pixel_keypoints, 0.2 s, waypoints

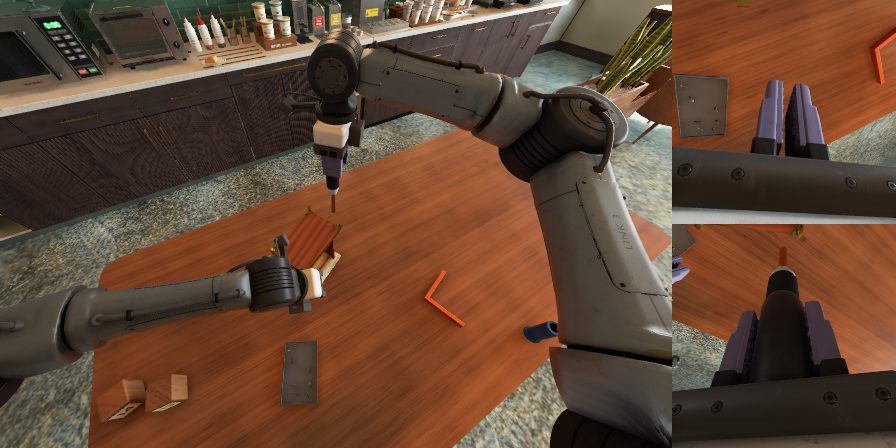R -1 -125 466, -1 59 81, 28 -77 57, 34. L -53 149 519, 30 30 91, 94 -26 -23, 7. Base. Head -27 54. Camera 759, 0 -59 -81

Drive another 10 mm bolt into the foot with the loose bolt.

R499319498497412520500403478 L452615526479626510471631503 B500500500 E500500
